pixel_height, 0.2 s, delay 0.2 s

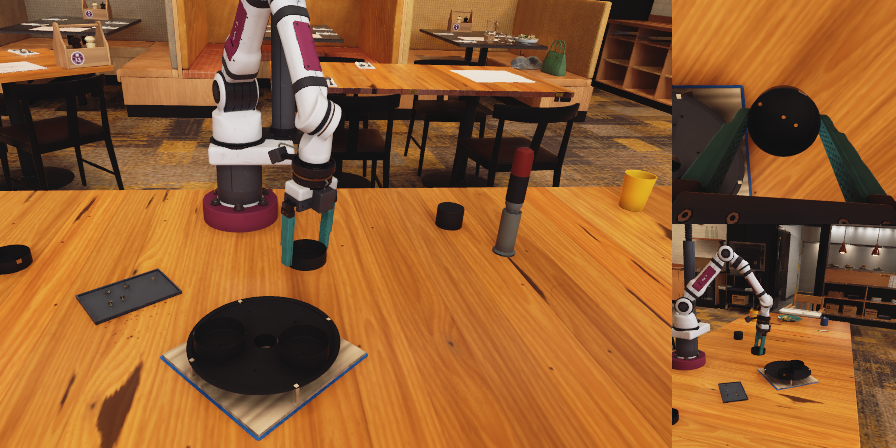R -34 435 782, -6 99 9, 72 -2 69, 72. Camera 519, 2 44 90, 100 -4 0

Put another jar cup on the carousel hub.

R282259091499437500490
